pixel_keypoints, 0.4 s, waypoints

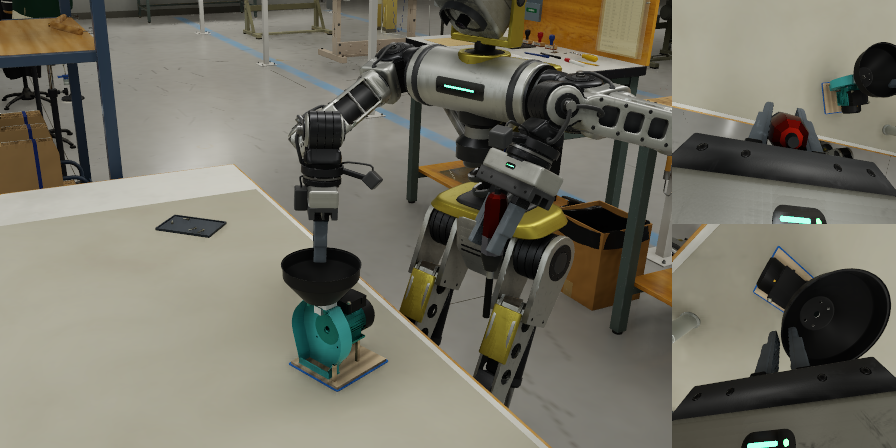R -28 49 1273, -4 96 29, 8 29 -95, 14. L 211 23 1056, -43 90 12, -46 -33 82, 30. Base. Camera 724, 1 -93 -38

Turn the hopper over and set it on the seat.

R485434500482533500483542499 L688406500644518489653525512 B500500500
